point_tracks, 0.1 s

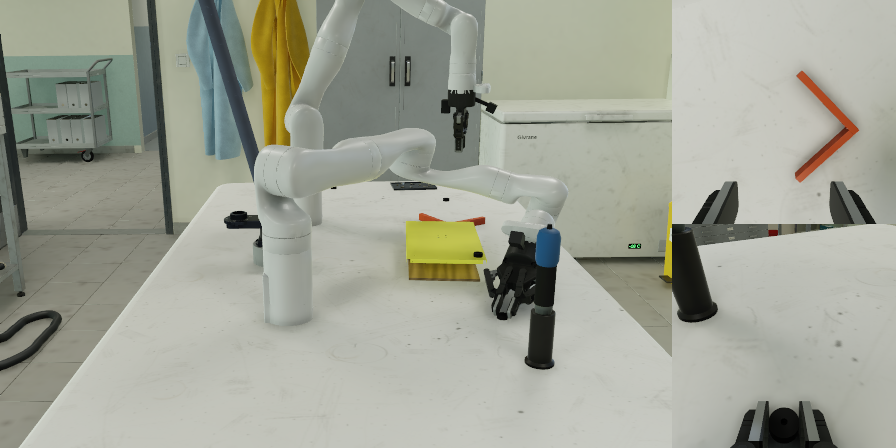R 325 154 1332, -44 67 -60, -86 -13 49, 19. L 344 -224 1925, 2 96 28, -26 27 -93, 58. Camera 1303, -1 -96 -28
0: (522.3, 259.8, 1.404)
1: (514.9, 305.4, 1.322)
2: (494.7, 301.6, 1.342)
10: (460.6, 98.2, 1.891)
11: (457.7, 144.3, 1.888)
12: (460.5, 139.7, 1.961)

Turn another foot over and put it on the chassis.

0: (522.3, 258.5, 1.403)
1: (514.2, 304.3, 1.322)
2: (495.5, 300.7, 1.340)
10: (460.6, 98.1, 1.891)
11: (457.6, 144.3, 1.888)
12: (460.4, 139.7, 1.961)
